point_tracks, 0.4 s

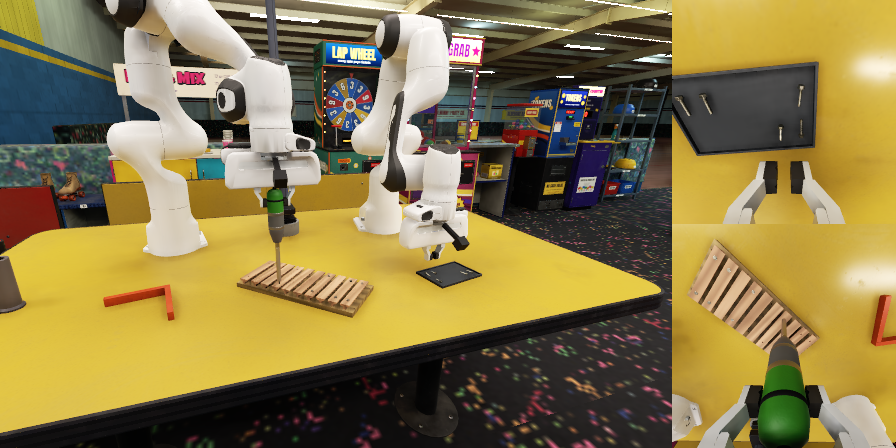R -134 -51 731, -1 95 32, -95 9 -29, 36. L 259 83 890, -2 95 30, -91 11 -39, 11. Camera 401, 1 -95 -30
0: (271.2, 144.2, 0.692)
1: (286.7, 199.0, 0.739)
2: (261.1, 200.8, 0.723)
10: (436.3, 210.8, 0.854)
11: (426.7, 254.7, 0.884)
12: (435.9, 253.0, 0.896)

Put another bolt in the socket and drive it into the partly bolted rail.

0: (270.0, 144.2, 0.693)
1: (277.5, 199.5, 0.735)
2: (268.3, 200.2, 0.729)
